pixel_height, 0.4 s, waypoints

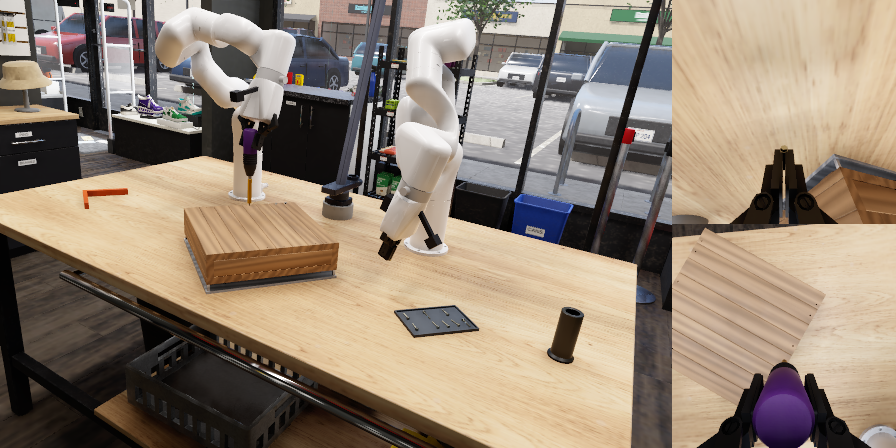R -197 249 1276, -21 93 -30, -81 1 59, 36. L 163 441 1072, -24 96 15, -64 -4 -77, 2. Camera 522, 3 34 94, 100 -9 0

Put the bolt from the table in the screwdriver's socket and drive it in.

R251140267500500500464 L383241092527446508498
